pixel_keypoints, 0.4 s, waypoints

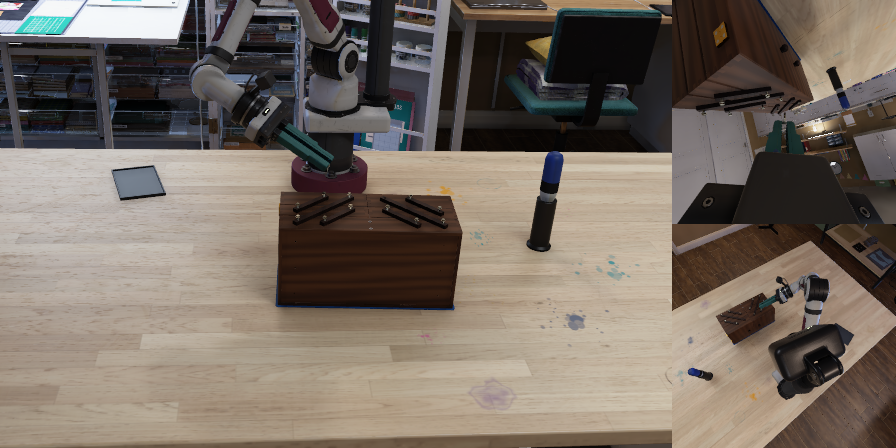R -21 -110 1426, 82 57 2, 46 -69 56, 6. Camera 808, 4 -88 -48

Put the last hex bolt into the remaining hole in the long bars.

R475381509535429502538421503
